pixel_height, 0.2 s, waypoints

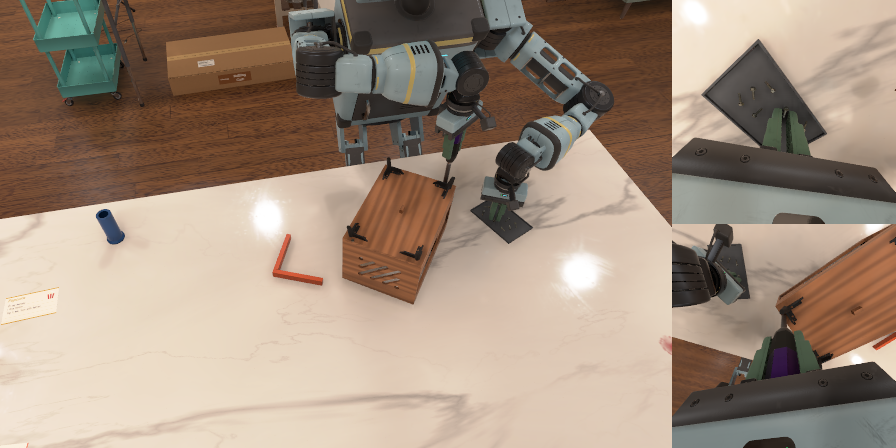R 271 803 913, 1 100 0, -70 1 -72, 29. L 440 1065 931, 0 100 0, -96 0 27, 8. Base. Camera 1082, -1 76 65, 100 1 0

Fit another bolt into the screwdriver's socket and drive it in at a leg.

R451150275500500500471 L495215015500500500501 B500500500
